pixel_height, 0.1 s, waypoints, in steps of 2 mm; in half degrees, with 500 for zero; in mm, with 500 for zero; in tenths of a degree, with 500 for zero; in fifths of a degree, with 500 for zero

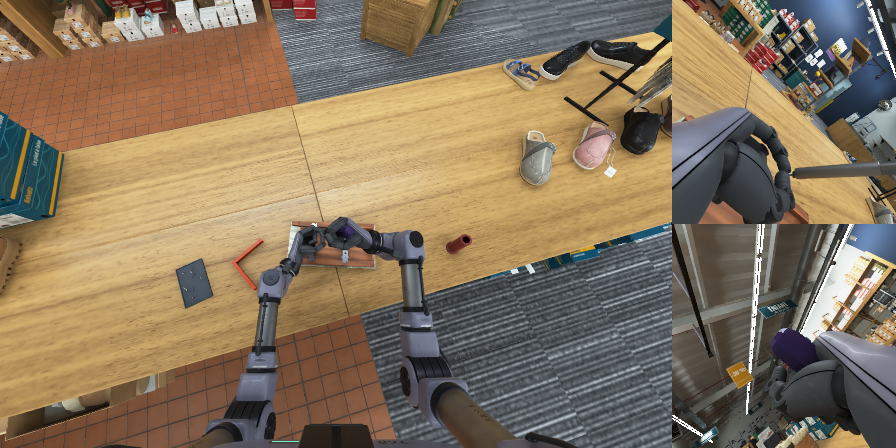R -34 570 167, -83 -20 -53, -38 -49 79, 0, tips 35 64 103, 21 39 66, 5 38 66, -11 34 62, -26 31 59. L -35 762 255, 93 13 34, 35 -13 -93, 0, tips 16 -41 108, 21 -51 109, 5 -43 67, -12 -41 59, -27 -39 54. Base. Head 0 69. Camera 1645, 0 93 36, 100 0 0

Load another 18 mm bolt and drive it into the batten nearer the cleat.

R321244538500500499500t500502499i501506493m501509491r500508492l498510488 L324235442499500500500t501497499i500504498m500500500r500500500l500501501 B500500500 E501500
